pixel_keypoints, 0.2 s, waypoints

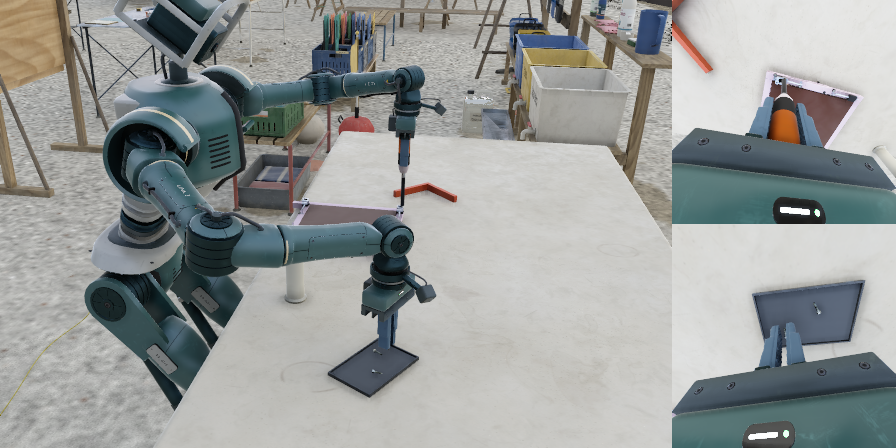R 93 211 1233, 0 91 41, -57 34 -75, 8. L 177 -168 1747, -1 91 41, -15 40 -90, 30. Base. Camera 738, 1 -91 -41

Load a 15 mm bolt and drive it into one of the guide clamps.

R552585500554664502545677499 L569335500567404508567400492
